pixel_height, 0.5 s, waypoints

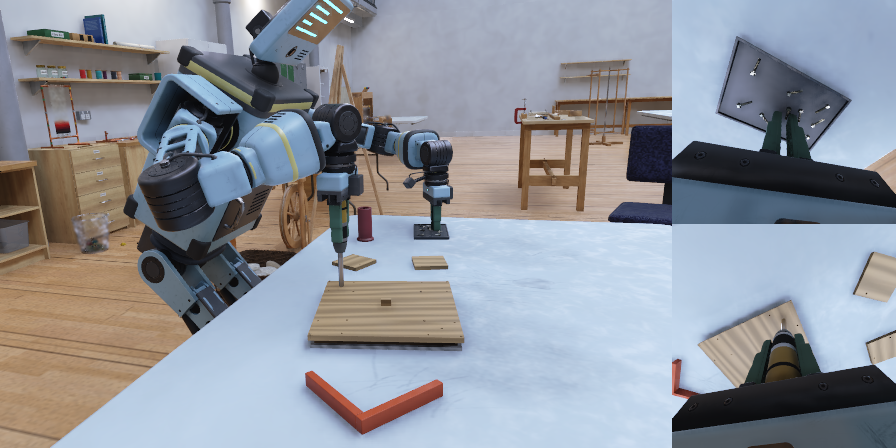R -3 252 934, -1 100 1, 31 0 95, 30. L 271 368 1402, 0 100 0, -10 0 100, 9. Base. Camera 385, -1 24 97, 100 4 0

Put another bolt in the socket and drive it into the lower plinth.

R339234129500500501470 L435226015500500500501 B500500500
